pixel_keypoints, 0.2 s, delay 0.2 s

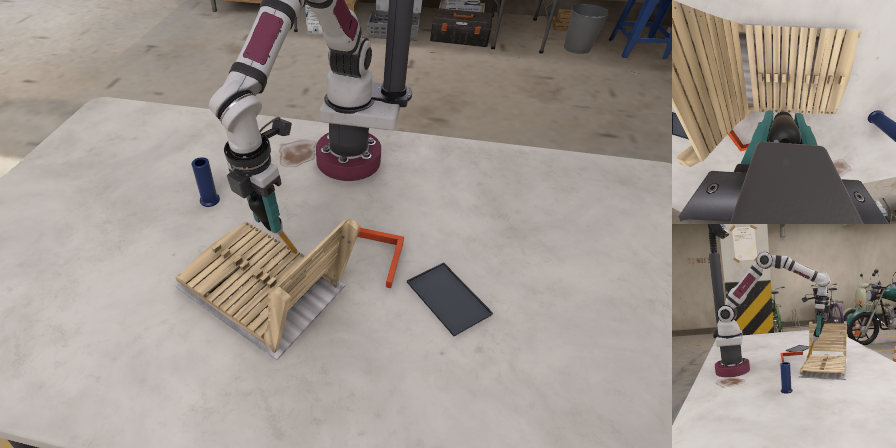R -123 -7 844, 7 65 76, -77 -45 45, 31. Camera 765, -1 -71 -70

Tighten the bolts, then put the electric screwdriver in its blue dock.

R437390506445479502437471485
